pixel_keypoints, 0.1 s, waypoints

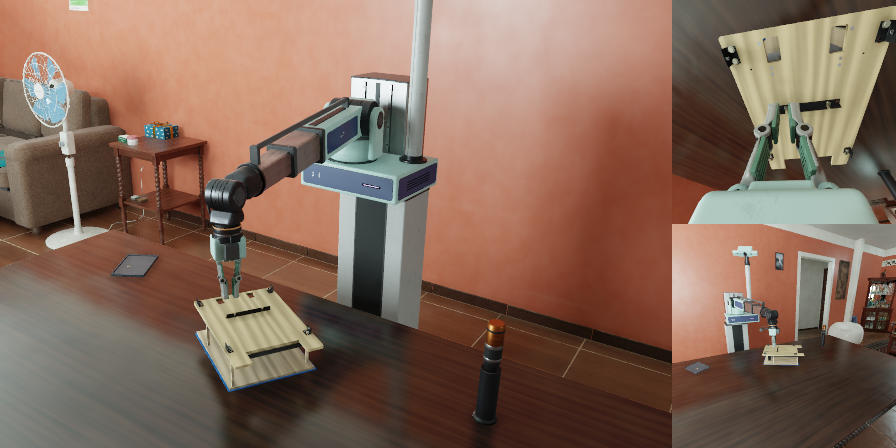R -244 154 1463, -1 96 29, 93 -10 35, 11. Base. Camera 792, 3 -94 -35

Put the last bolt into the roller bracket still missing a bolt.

R379505547376575554386577543 B500500500
